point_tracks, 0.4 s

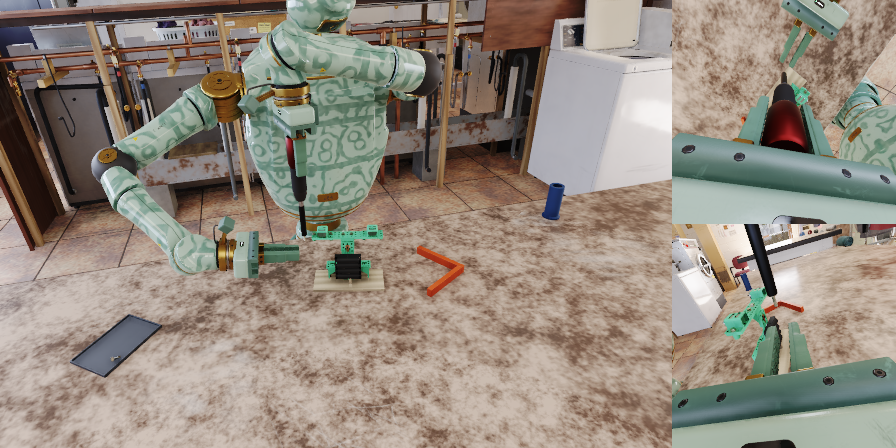R -90 61 927, 99 -2 14, 13 49 -86, 13. L -74 -112 839, 5 88 48, -38 -43 82, 36. Base. Camera 1392, -5 -87 -49
0: (234.8, 253.3, 0.910)
1: (292.2, 247.5, 0.941)
2: (293.0, 256.0, 0.913)
10: (290.8, 101.8, 0.781)
11: (292.3, 160.4, 0.862)
12: (301.4, 169.7, 0.816)
base: (0.000, 0.000, 0.000)

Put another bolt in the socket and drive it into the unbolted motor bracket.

0: (248.5, 257.0, 0.938)
1: (302.0, 253.3, 0.986)
2: (304.6, 261.2, 0.958)
10: (326.6, 84.8, 0.799)
11: (328.0, 146.2, 0.865)
12: (331.8, 149.2, 0.849)
